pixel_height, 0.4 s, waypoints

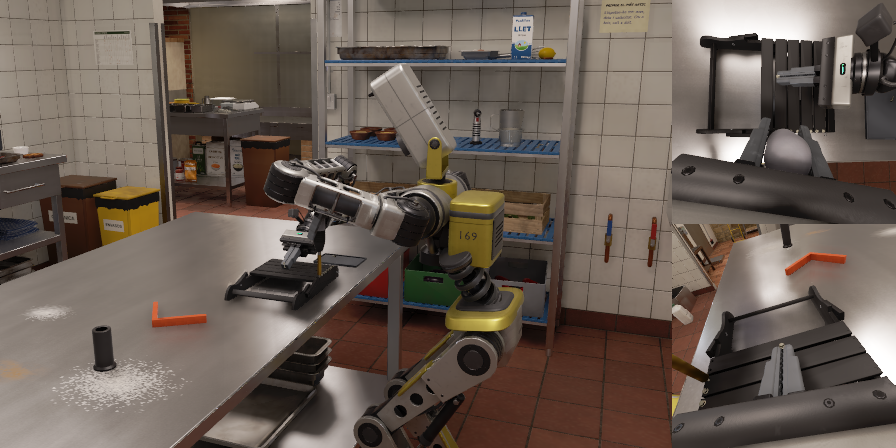R -147 592 1899, -40 47 -79, -89 0 45, 2. L -58 487 1853, -36 90 24, 55 0 83, 34. Base. Camera 653, 0 24 97, 100 1 0

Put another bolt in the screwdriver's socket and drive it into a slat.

R285263062500500500498 L315234160500500500490 B500500500
